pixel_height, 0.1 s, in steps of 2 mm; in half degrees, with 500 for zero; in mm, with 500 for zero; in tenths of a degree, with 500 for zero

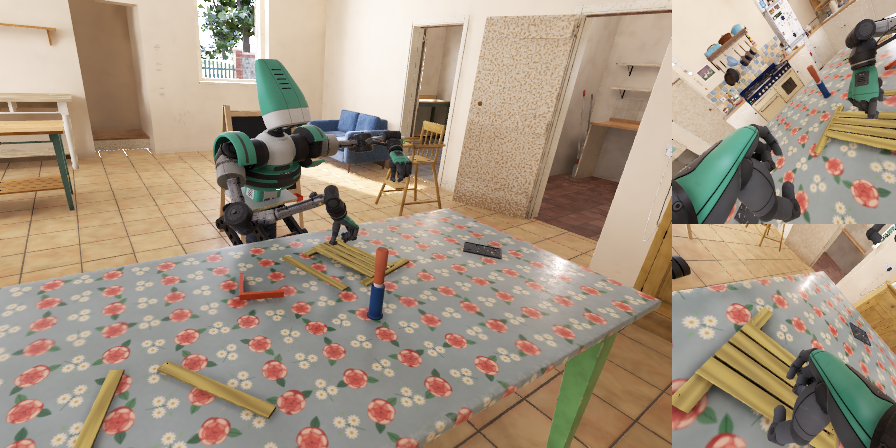R 52 601 1257, -9 99 -10, 67 13 73, 25, tips 16 19 106, 16 75 107, 6 44 74, -10 40 66, -21 39 59. L 270 416 1473, 5 96 -26, -21 27 94, 25, tips 16 -19 106, 17 -74 107, 6 -43 74, -10 -40 66, -21 -39 60. Base. Camera 1424, 2 38 92, 100 -6 0

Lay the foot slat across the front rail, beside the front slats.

R329248409504500497499t500500500i500500500m500500499r500500500l500500500 L396182504500500500499t500500500i500500500m500500500l500500499 B500500500
